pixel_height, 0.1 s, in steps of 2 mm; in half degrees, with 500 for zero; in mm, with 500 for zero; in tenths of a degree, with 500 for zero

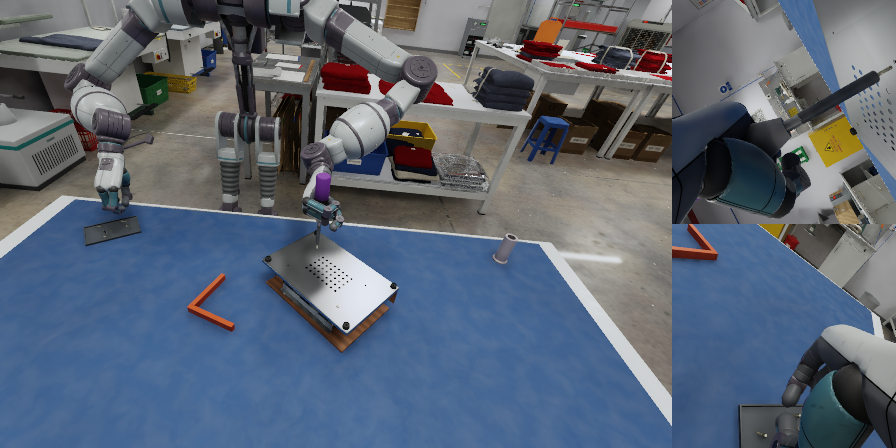R -600 625 831, 0 100 0, 6 0 -100, 0, tips 24 44 133, 27 74 135, 9 54 93. L 65 465 642, 72 8 -69, 69 1 73, 0, tips 48 -74 130, 29 -47 86, 8 -47 84. Base. Camera 1461, 6 60 80, 100 -10 0

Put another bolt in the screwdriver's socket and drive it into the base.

R122208418t500500500i500499500m500500499 L343219498501500501500t498496498i502490485m500489488 B500500500
